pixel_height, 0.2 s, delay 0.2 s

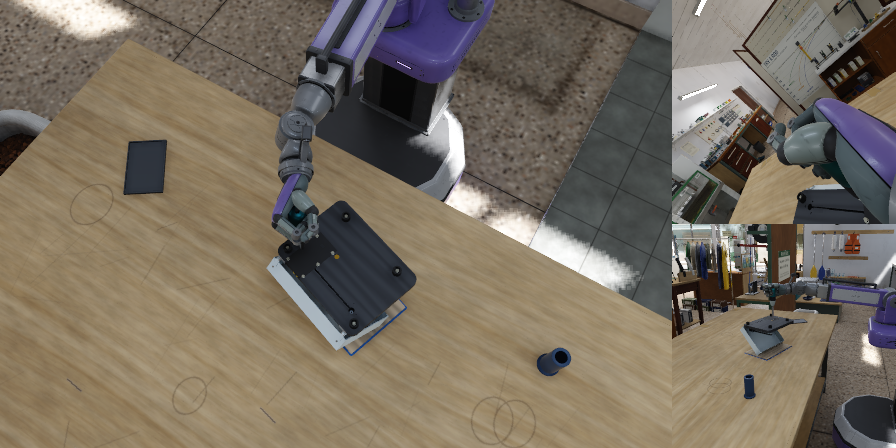R -49 960 377, 65 7 -76, -76 -5 -65, 0, tips 35 64 102, 18 32 74, 6 29 74, -8 26 68, -19 28 69. Base. Camera 1300, -2 92 39, 100 2 0

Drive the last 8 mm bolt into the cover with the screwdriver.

R317242337499500499500t499501500i500499499m500500500r500500497l501500484 B500500500
